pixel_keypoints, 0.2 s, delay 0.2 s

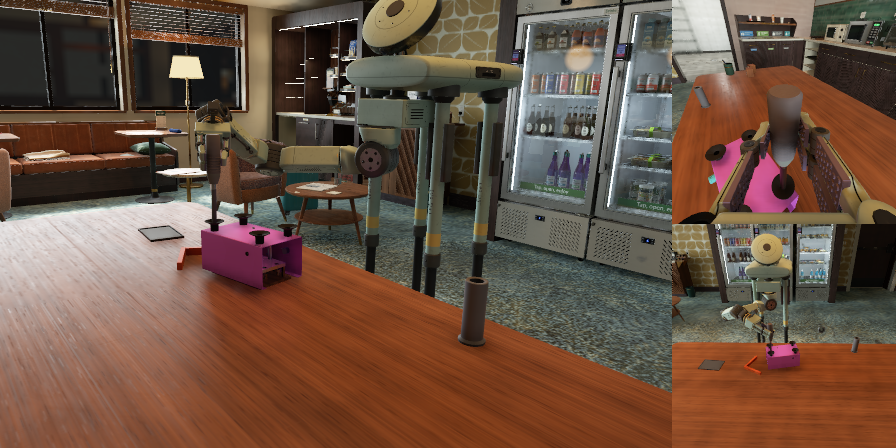R -278 -148 1196, 19 56 -81, -97 1 -22, 31. Base. Camera 419, 2 -97 -24

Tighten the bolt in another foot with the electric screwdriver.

R377371501382406498373405504 B500500500
